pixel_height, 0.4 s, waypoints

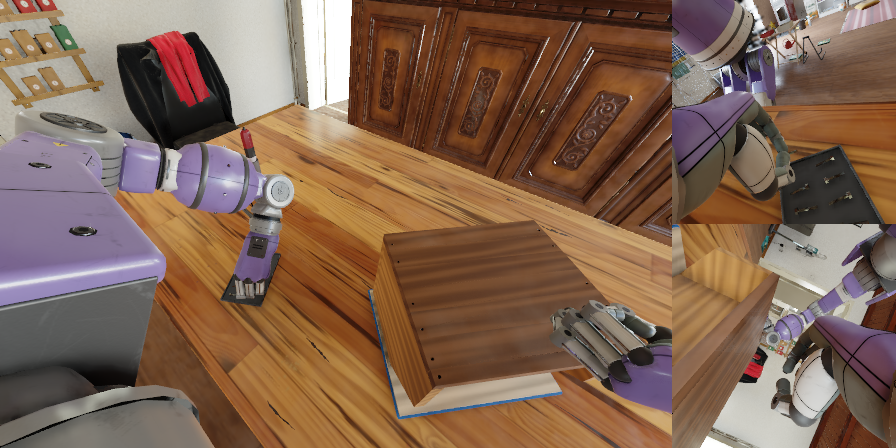R 269 277 145, -12 23 97, -99 0 -12, 2, tips 18 34 106, 18 59 108, 6 43 74, -10 40 66. L -189 511 300, -21 97 -13, 5 14 99, 0, tips 18 -38 106, 19 -51 108, 7 -44 70, -10 -40 62. Base. Head 41 46. Camera 554, 0 72 70, 100 0 0

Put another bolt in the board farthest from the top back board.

R573303276500500500501t500500500i500500500m500500500r500500500 L293247128508511452500t500498499i500501500m500500500r500500500
